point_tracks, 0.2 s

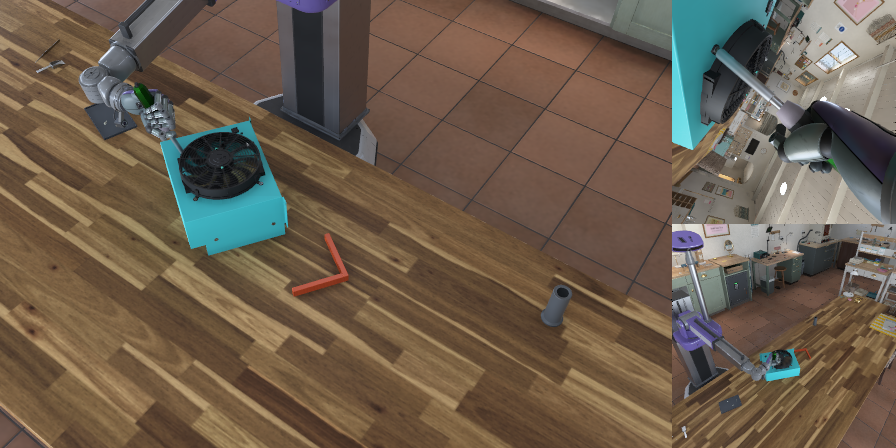R -375 -194 1558, 34 78 -53, 94 -34 10, 0, tips 35 65 102, 18 32 75, 6 29 74, -8 27 69, -18 29 64. Base. Camera 1344, 0 -63 -77
0: (152.2, 96.8, 1.621)
1: (159.0, 136.0, 1.557)
2: (167.8, 133.0, 1.559)
3: (0.035, 0.065, 0.102)
4: (0.018, 0.032, 0.075)
5: (0.006, 0.029, 0.074)
6: (-0.008, 0.027, 0.069)
7: (-0.018, 0.029, 0.064)
base: (0.000, 0.000, 0.000)

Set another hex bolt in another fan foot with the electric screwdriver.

0: (152.1, 96.8, 1.619)
1: (159.0, 136.2, 1.556)
2: (167.8, 133.2, 1.558)
3: (0.034, 0.066, 0.101)
4: (0.019, 0.031, 0.073)
6: (-0.008, 0.026, 0.068)
7: (-0.016, 0.029, 0.057)
